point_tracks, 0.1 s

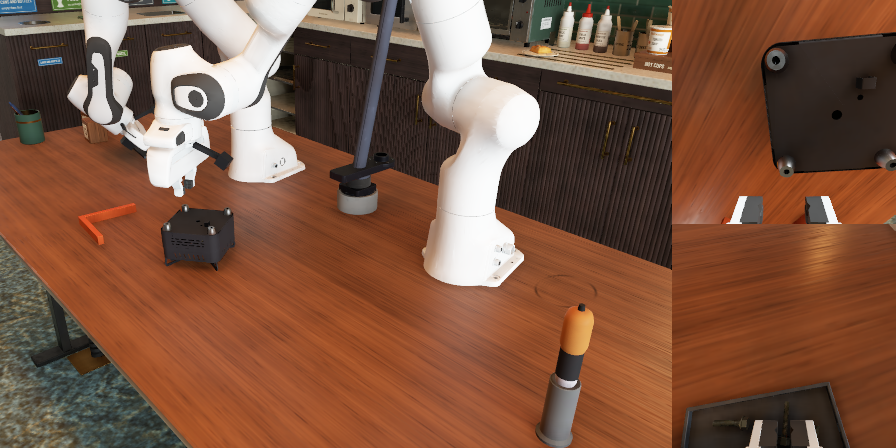R -563 -244 1858, 64 52 57, 41 40 -82, 8. L -316 -79 1256, -3 90 44, -24 42 -87, 28. Camera 1368, 1 -90 -43
0: (119.7, 120.0, 1.790)
1: (151.7, 142.7, 1.870)
2: (153.2, 145.3, 1.847)
10: (178.3, 129.4, 1.203)
11: (178.0, 189.3, 1.235)
12: (188.6, 180.8, 1.277)

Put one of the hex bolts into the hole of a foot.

0: (116.7, 114.3, 1.772)
1: (149.0, 137.7, 1.851)
2: (150.5, 140.0, 1.829)
10: (186.8, 128.3, 1.203)
11: (181.8, 192.0, 1.216)
12: (200.3, 176.6, 1.294)
